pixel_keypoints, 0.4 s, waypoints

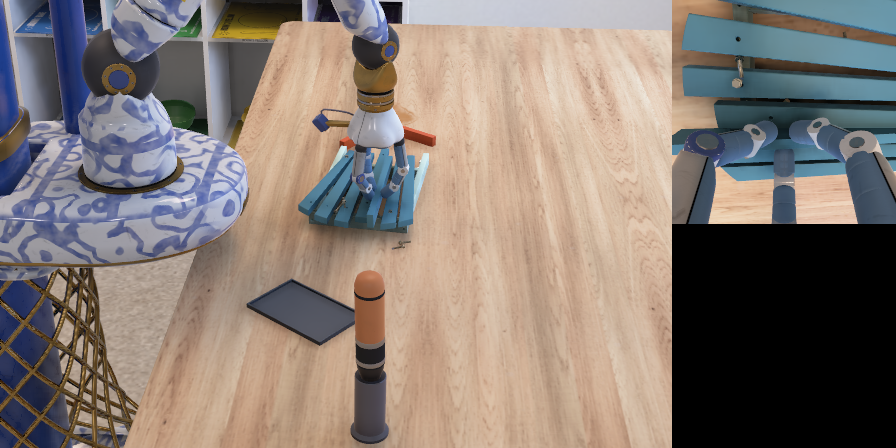R 66 -59 1865, 1 88 48, 63 -38 67, 14, tips 0 -15 146, 13 6 146, -14 8 147. Base. Camera 903, 0 -88 -48

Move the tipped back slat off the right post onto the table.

R538332495535435498542429493t500502499i498500499m505497497 B500500500
